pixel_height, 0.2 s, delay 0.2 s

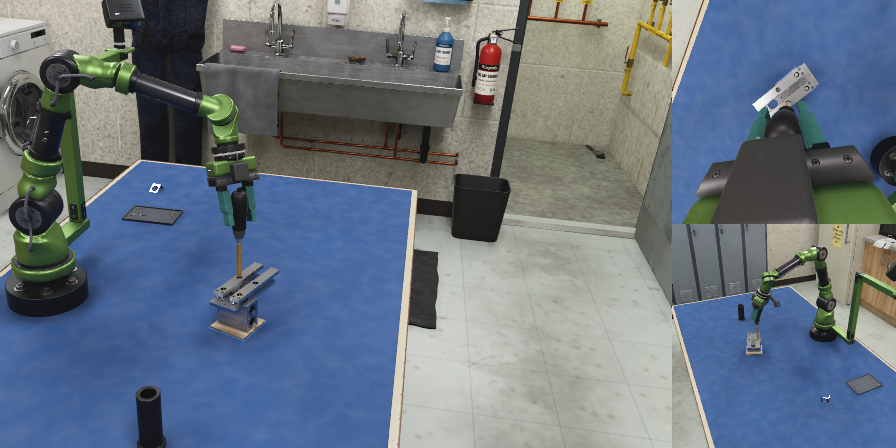R -162 592 1270, 20 94 -28, -83 1 -56, 40. Camera 832, 3 42 91, 100 -6 0

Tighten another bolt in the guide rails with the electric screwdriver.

R239219236500500500490
